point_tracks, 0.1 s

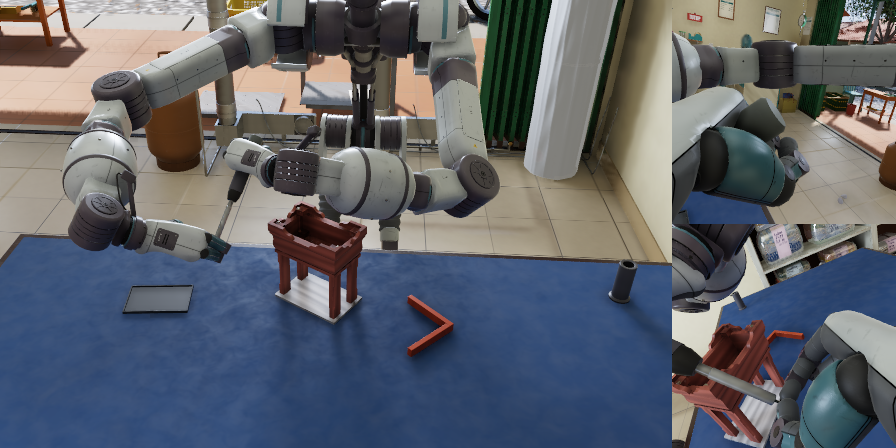R -249 44 1429, 38 15 91, 86 29 -41, 0, tips 25 50 132, 28 67 134, 9 54 87. L -188 -128 1541, -6 14 99, 93 37 0, 0, tips 47 -80 126, 30 -52 80, 8 -50 80. Base. Camera 1803, 0 -83 -55
0: (180.1, 236.4, 1.320)
1: (210.5, 242.8, 1.433)
2: (218.1, 245.8, 1.425)
3: (0.025, 0.050, 0.132)
4: (0.028, 0.067, 0.134)
5: (0.009, 0.054, 0.087)
10: (246.9, 152.2, 1.422)
11: (254.7, 166.9, 1.541)
12: (246.3, 163.7, 1.541)
13: (0.047, -0.080, 0.126)
14: (0.030, -0.052, 0.080)
15: (0.008, -0.050, 0.080)
base: (0.000, 0.000, 0.000)

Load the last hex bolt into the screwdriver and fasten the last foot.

0: (179.8, 236.2, 1.320)
1: (210.4, 242.7, 1.433)
2: (218.0, 245.7, 1.425)
3: (0.026, 0.051, 0.131)
4: (0.028, 0.065, 0.133)
10: (246.9, 151.4, 1.422)
11: (254.6, 166.8, 1.540)
12: (246.2, 163.5, 1.540)
13: (0.043, -0.088, 0.120)
14: (0.031, -0.057, 0.070)
15: (0.008, -0.052, 0.076)
